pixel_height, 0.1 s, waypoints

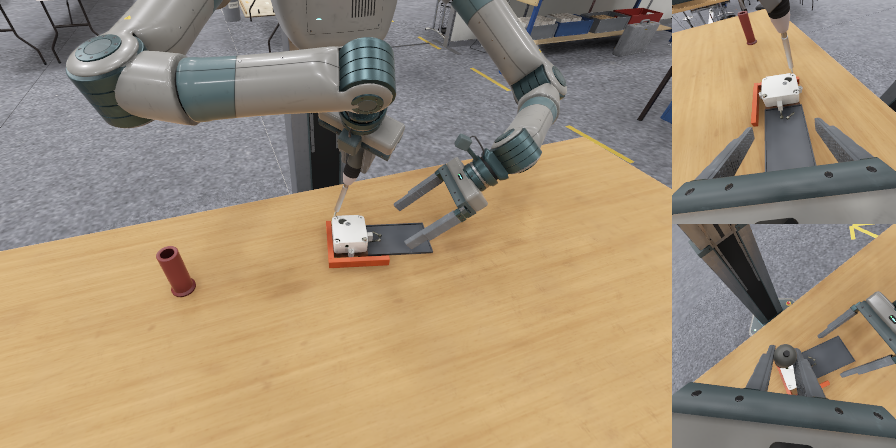R 41 378 580, 1 83 56, 86 27 -43, 32. L 159 533 568, -73 68 -5, -7 0 100, 112. Base. Camera 589, 0 69 73, 100 0 0

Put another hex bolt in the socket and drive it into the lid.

R355160210500500500491 L399231026499501500500 B500500500
